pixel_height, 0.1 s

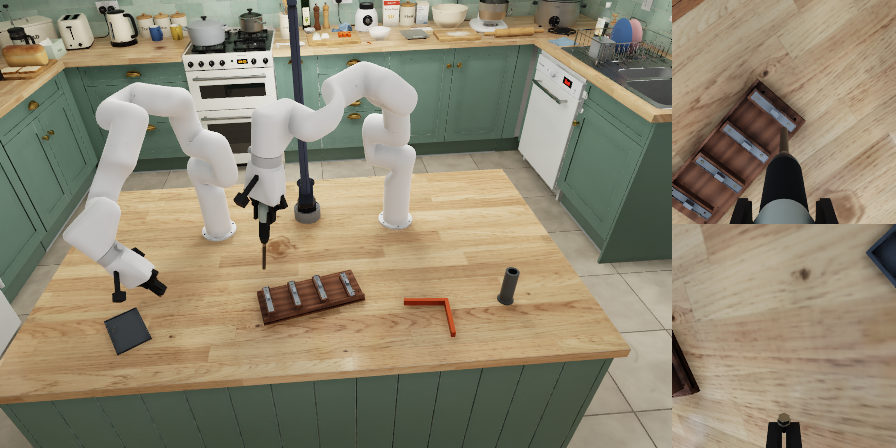R -543 917 950, 57 82 3, -82 56 15, 2. L -207 685 980, -15 99 -3, -85 -11 52, 34. Camera 1028, -2 60 80, 100 3 0

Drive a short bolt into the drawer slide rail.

R162284111482475489498 L242212346499502503466
